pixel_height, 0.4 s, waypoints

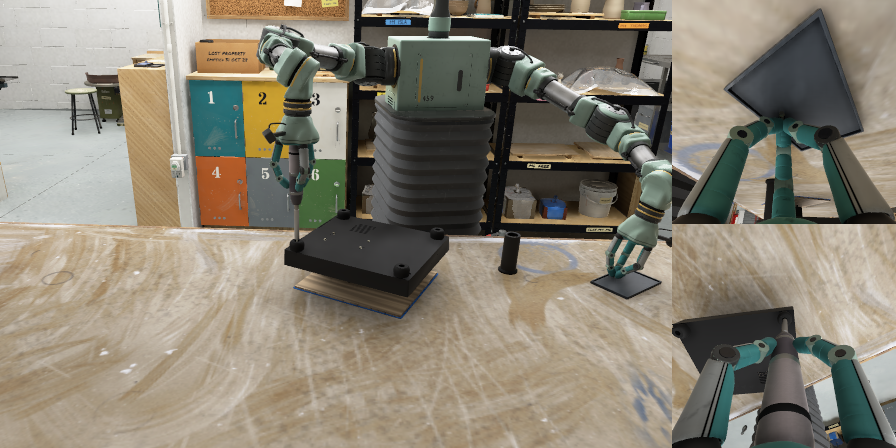R -83 379 1171, -3 100 -5, -41 3 91, 23, tips 0 -18 147, 17 10 146, -18 11 146. L 706 622 1237, -27 96 0, 45 13 -88, 0, tips 0 6 147, 6 -4 147, -6 -4 148. Base. Camera 641, 0 38 93, 100 -1 0

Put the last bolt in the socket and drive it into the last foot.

R296181263500500500499t502529482i461479464m540481468 L615271017501500500550t500468475i463522462m539523458 B500500500
